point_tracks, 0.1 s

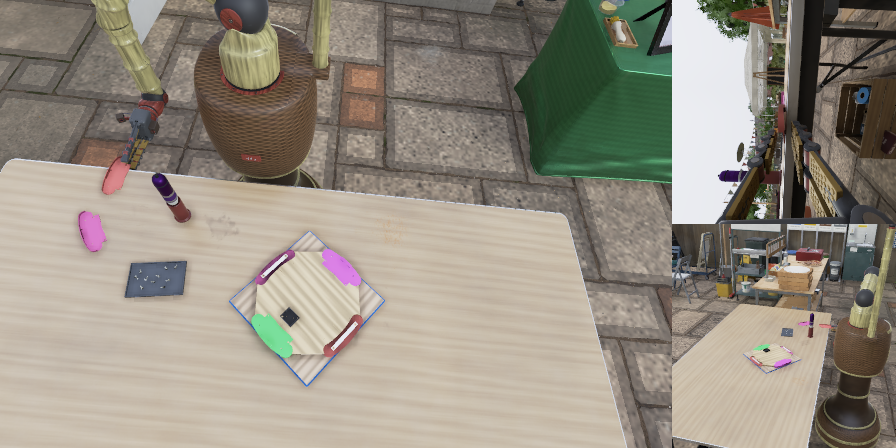R -664 -204 1116, -8 89 -45, -16 43 89, 24. Base. Camera 959, 8 -44 -89
0: (139.5, 130.3, 1.169)
1: (124.7, 155.2, 1.096)
2: (129.7, 163.4, 1.135)
base: (0.000, 0.000, 0.000)

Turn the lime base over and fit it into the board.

0: (138.8, 131.8, 1.166)
1: (123.7, 156.8, 1.093)
2: (128.8, 165.0, 1.132)
